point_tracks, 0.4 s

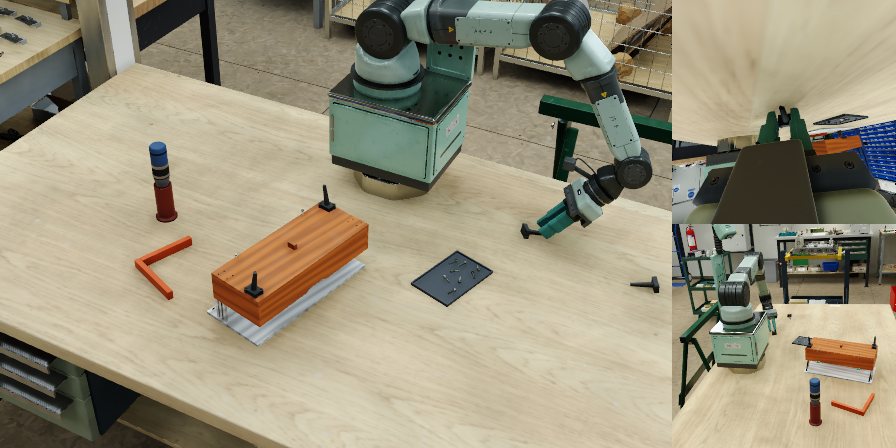R 451 7 1999, -69 55 46, -4 61 -79, 20. Camera 1239, 0 -80 -61
0: (590.6, 194.6, 1.943)
1: (543.6, 220.8, 2.014)
2: (546.1, 232.0, 1.983)

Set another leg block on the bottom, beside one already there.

0: (590.3, 196.1, 1.946)
1: (543.3, 222.1, 2.017)
2: (545.8, 233.3, 1.985)
